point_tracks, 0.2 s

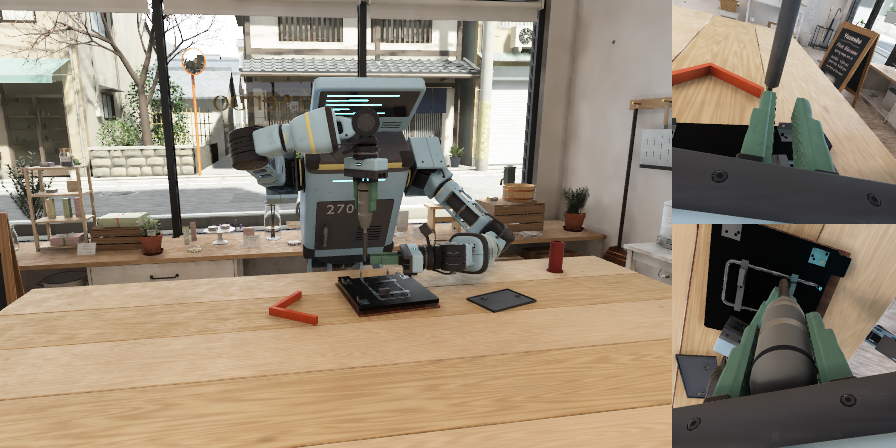R 76 -48 1146, 2 98 21, -69 -14 71, 37. L 103 93 1188, -100 3 3, 2 -23 97, 15. Base. Camera 1201, -1 -98 -21
0: (364.4, 157.4, 1.121)
1: (372.7, 205.5, 1.126)
2: (356.6, 203.1, 1.166)
10: (418.5, 256.6, 1.184)
11: (373.1, 255.7, 1.205)
12: (373.9, 259.7, 1.171)
base: (0.000, 0.000, 0.000)

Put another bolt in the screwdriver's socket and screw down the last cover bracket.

0: (364.4, 162.7, 1.089)
1: (371.4, 212.0, 1.098)
2: (357.7, 209.7, 1.131)
10: (431.2, 254.7, 1.181)
11: (385.5, 256.8, 1.204)
12: (386.5, 259.1, 1.169)
